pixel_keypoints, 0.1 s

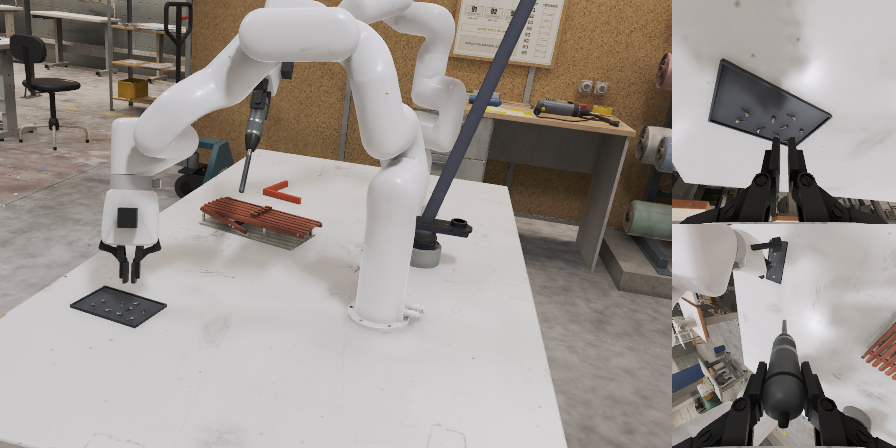R -168 -265 1352, -14 93 -34, 2 35 94, 35. L -388 86 1151, -4 100 5, 98 3 19, 8. Camera 593, 10 -93 -35

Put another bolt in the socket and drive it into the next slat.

R433253499422313504424327494 L288492493295587492277587491
